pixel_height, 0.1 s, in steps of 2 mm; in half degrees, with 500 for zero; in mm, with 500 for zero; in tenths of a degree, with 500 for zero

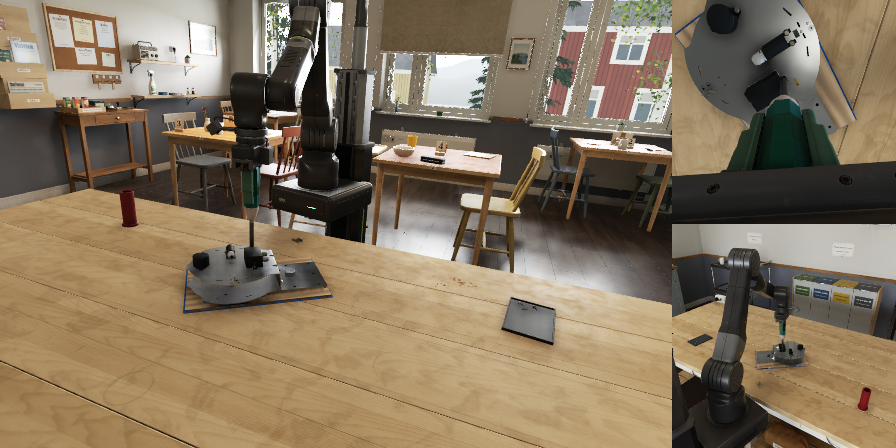R -177 260 881, -1 100 1, 15 0 99, 31. Base. Camera 1227, 2 34 94, 100 -5 0

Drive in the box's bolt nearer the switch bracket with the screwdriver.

R251196483500500500490 B500500500
